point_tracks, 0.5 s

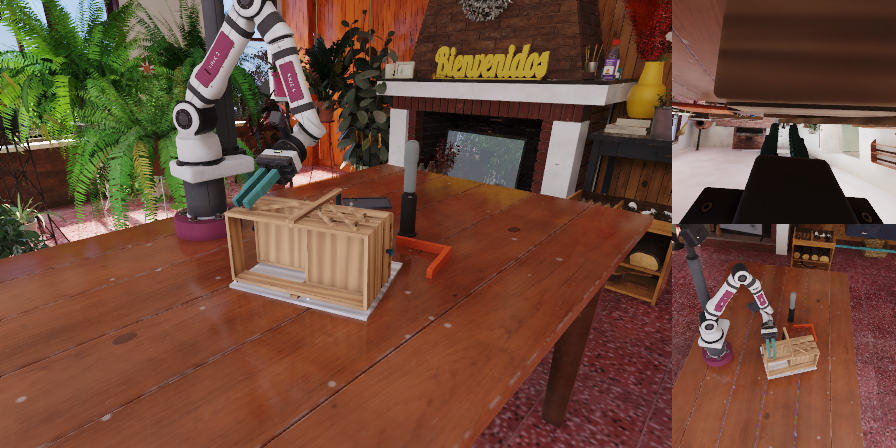R -169 -44 738, -46 67 -59, 85 15 -50, 14. Camera 395, -1 -93 -36
0: (278.6, 161.5, 0.808)
1: (236.7, 198.2, 0.747)
2: (250.5, 200.4, 0.730)

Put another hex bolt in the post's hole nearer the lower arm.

0: (280.4, 156.5, 0.811)
1: (238.9, 192.7, 0.749)
2: (252.6, 194.8, 0.732)
